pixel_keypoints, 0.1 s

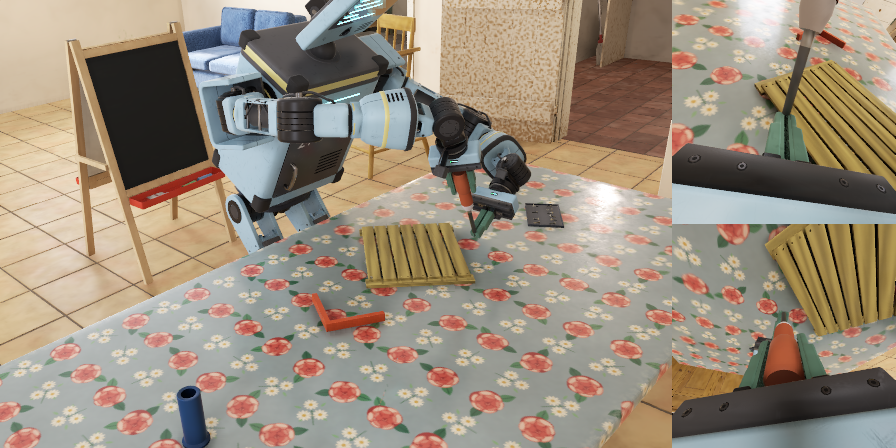R 297 -85 1541, 31 67 68, -93 7 36, 34. L 354 19 1656, -54 76 -36, -76 -25 60, 3. Base. Camera 810, -4 -90 -43

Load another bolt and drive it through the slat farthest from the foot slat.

R615388501629444505621446497 L660456499633506500644511497
